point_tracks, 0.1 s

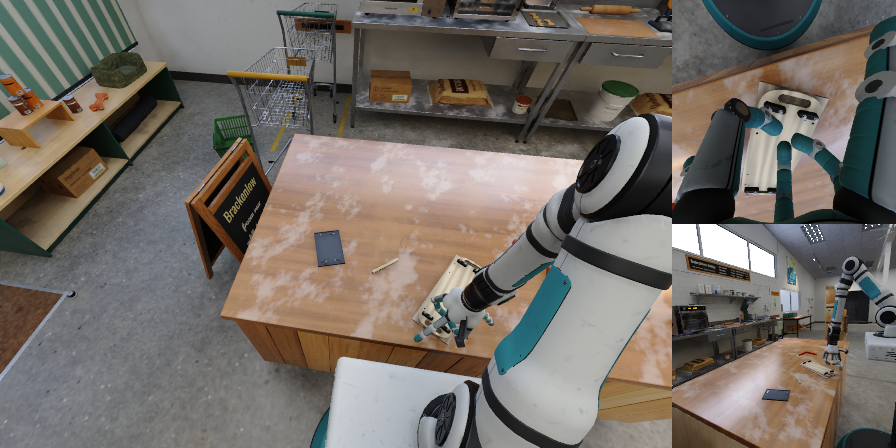R 319 271 840, -9 56 83, -21 -82 53, 17, tips 0 -16 132, 113 -37 129, 10 13 132, -9 13 132, -113 -36 129. Base. Camera 900, 0 -62 -78
0: (465.7, 303.8, 0.741)
1: (449.4, 324.1, 0.830)
2: (444.1, 311.4, 0.850)
3: (0.000, -0.016, 0.132)
4: (0.113, -0.037, 0.129)
5: (0.010, 0.013, 0.132)
6: (-0.009, 0.013, 0.132)
7: (-0.113, -0.036, 0.129)
base: (0.000, 0.000, 0.000)

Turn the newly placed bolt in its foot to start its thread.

0: (463.5, 302.4, 0.745)
1: (450.9, 322.8, 0.834)
2: (441.3, 312.0, 0.851)
3: (0.000, -0.017, 0.133)
7: (-0.113, -0.037, 0.129)
